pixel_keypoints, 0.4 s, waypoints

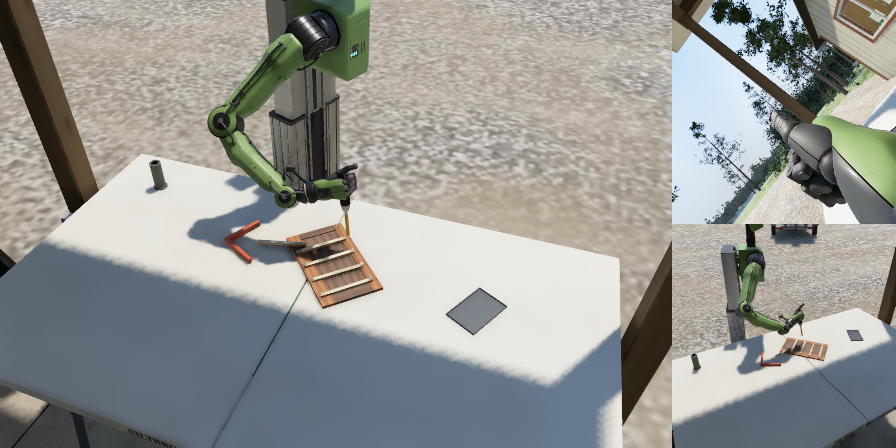R 67 -152 1642, 77 -48 41, 59 31 -75, 0, tips 65 95 80, 23 34 63, 5 31 58, -11 30 58. Base. Camera 1197, -1 -76 -65

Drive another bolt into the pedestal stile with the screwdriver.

R497465486532439478535444478t499501500i499504497m500505498r500503495
